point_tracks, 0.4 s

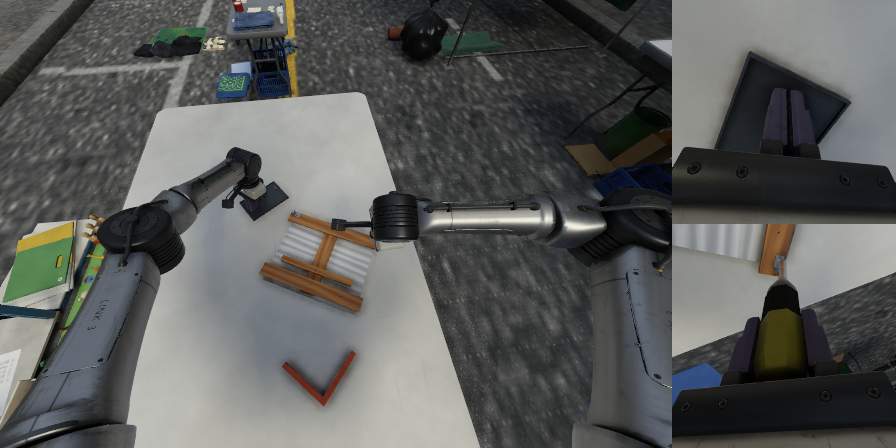R 111 17 544, 7 14 99, -15 -98 15, 32. L -286 -65 775, -13 64 76, -84 -47 26, 2. Base. Head 0 62. Camera 674, 0 -47 -88
0: (388.6, 223.1, 0.425)
1: (382.5, 240.7, 0.540)
2: (378.6, 219.7, 0.548)
10: (246.4, 176.6, 0.684)
11: (249.9, 202.7, 0.778)
12: (254.6, 205.6, 0.773)
base: (0.000, 0.000, 0.000)
head: (-0.001, 1.083)

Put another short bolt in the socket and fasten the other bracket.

0: (388.8, 222.8, 0.425)
1: (381.4, 234.0, 0.542)
2: (379.9, 225.8, 0.545)
10: (246.7, 175.8, 0.684)
11: (248.7, 201.1, 0.780)
12: (256.5, 205.8, 0.771)
head: (-0.004, 1.082)
